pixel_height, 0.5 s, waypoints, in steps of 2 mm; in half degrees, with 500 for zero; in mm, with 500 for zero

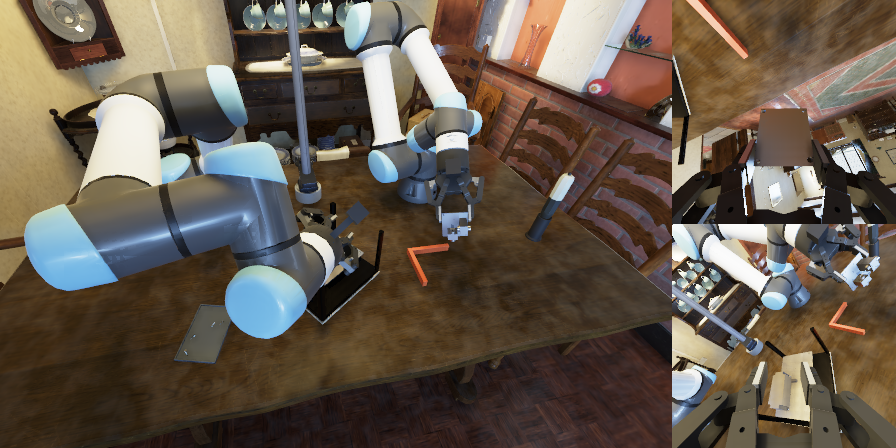R 3 380 420, 27 43 86, 68 55 -49, 38. L 284 456 565, -1 66 -75, 94 -25 -24, 57. Camera 1446, 0 66 76, 100 0 0

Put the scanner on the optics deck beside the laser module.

R354225533487485465500 L412193514465501482490
